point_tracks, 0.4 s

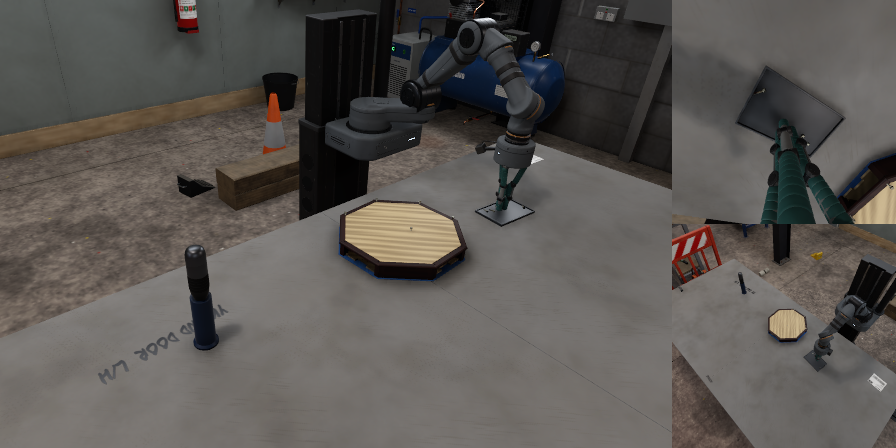R 477 -54 1471, -4 85 52, 34 50 -79, 5. Base. Camera 715, 4 -85 -52
0: (509.3, 166.4, 1.408)
1: (497.5, 202.3, 1.481)
2: (502.7, 206.4, 1.461)
base: (0.000, 0.000, 0.000)

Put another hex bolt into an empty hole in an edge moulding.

0: (509.3, 163.5, 1.404)
1: (498.3, 199.8, 1.475)
2: (501.8, 203.3, 1.458)
